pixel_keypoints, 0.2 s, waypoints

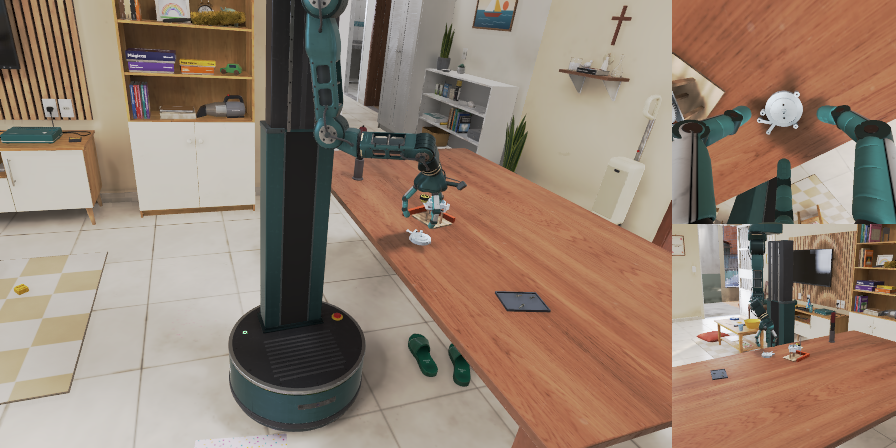R 276 -24 1333, -8 89 44, -73 25 -64, 87, tips 0 -52 152, 45 26 153, -45 26 152. Base. Camera 627, 8 -90 -44

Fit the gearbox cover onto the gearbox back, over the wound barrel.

R593436502597483504575496500t500500500i499500500m501500500 B500500500
